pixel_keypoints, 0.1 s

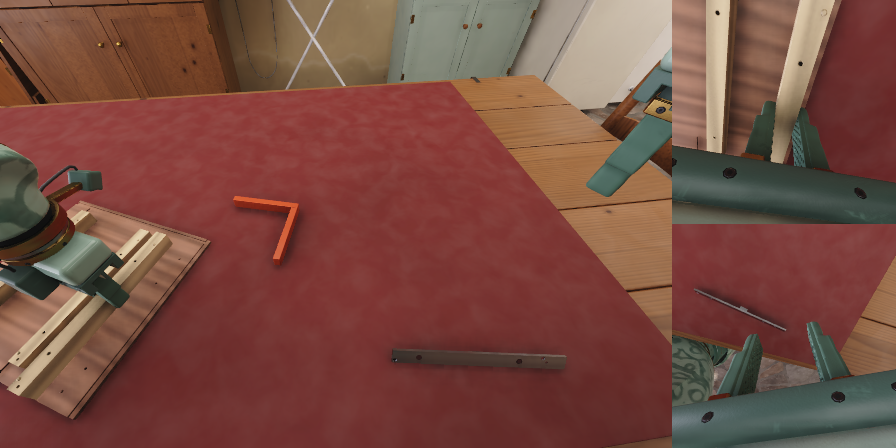R 263 -52 268, -1 65 76, 80 -46 40, 46. L -309 96 395, 0 65 76, 95 25 -21, 18. Base. Head -8 50. Camera 1191, 0 -64 -77

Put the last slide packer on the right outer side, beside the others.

L223545558290618551279612541 E501500
